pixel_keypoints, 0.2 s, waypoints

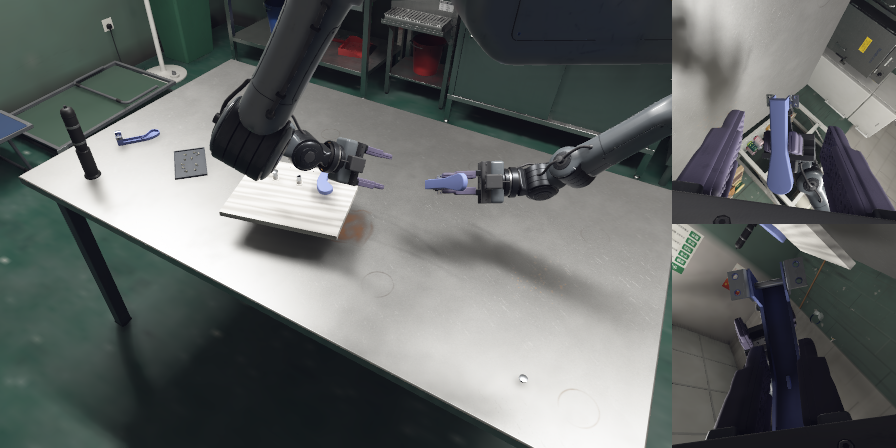R 258 -94 1129, -100 0 9, 1 100 3, 24. L 103 -123 1126, 83 14 55, 25 -96 -13, 60. Base. Camera 900, 1 -74 -68

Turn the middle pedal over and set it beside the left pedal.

R657435510607425503606437504 L516418502562400496559452493 B500500500
